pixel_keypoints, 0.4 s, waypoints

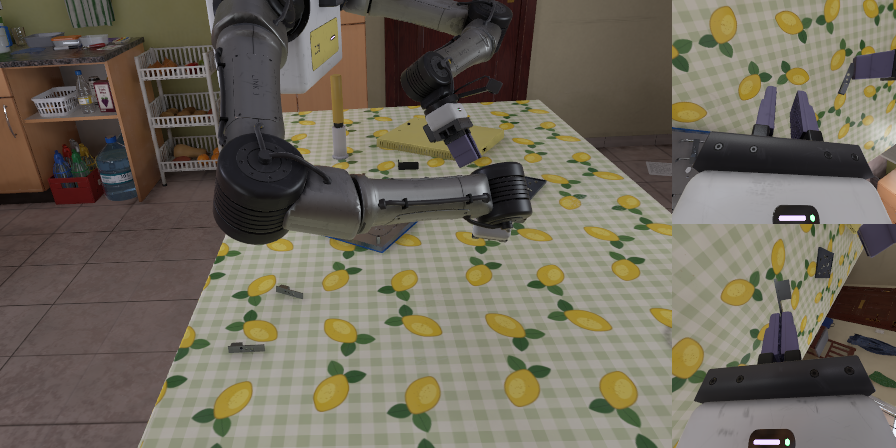R 255 -13 898, 19 15 97, 15 -98 13, 1. L 251 -127 1030, 46 89 -3, -45 20 -87, 21. Base. Camera 571, -6 -88 -47

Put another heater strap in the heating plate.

R669422580661439573658427571 L601316501628400501633398501 B500500500
